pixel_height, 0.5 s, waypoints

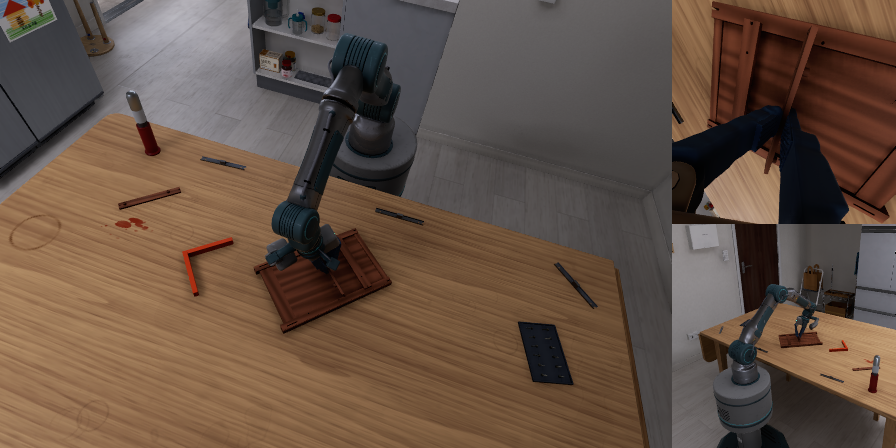R 49 847 518, 31 94 17, -83 35 -44, 4. Base. Camera 887, 7 79 61, 100 -9 0

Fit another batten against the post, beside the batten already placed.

R323267030499500499496
